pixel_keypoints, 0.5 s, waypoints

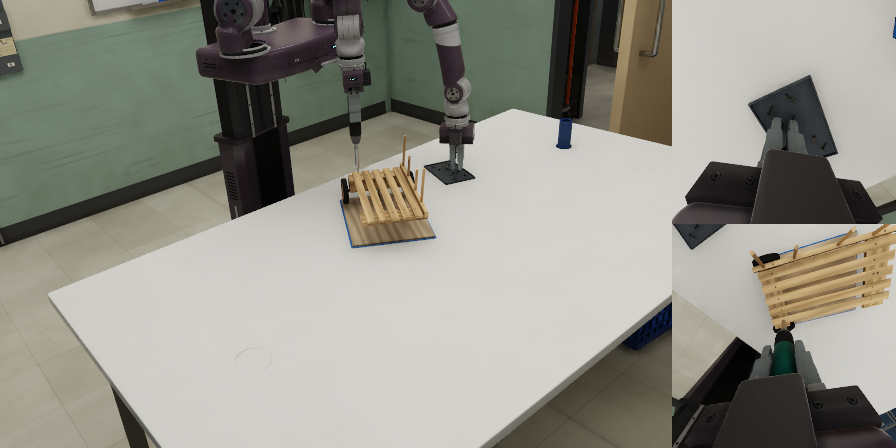R 49 -283 1666, 8 88 47, 4 47 -88, 31. L 356 -175 1891, 8 88 46, -95 -7 30, 10. Base. Camera 794, -8 -88 -47

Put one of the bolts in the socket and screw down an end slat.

R515268500517332497518340503 L618347501612407499624404504 B500500500
